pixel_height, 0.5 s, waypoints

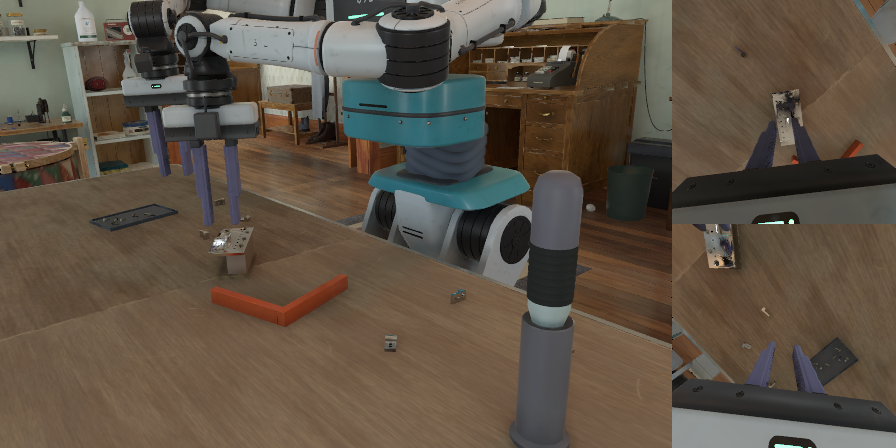R -305 205 1021, 3 100 3, -99 2 12, 33. L -184 240 817, 0 100 -2, 100 0 1, 29. Base. Camera 323, -1 30 95, 100 5 0

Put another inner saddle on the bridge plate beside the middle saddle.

R192207057535556486502 L244206110501500500500 B500500500
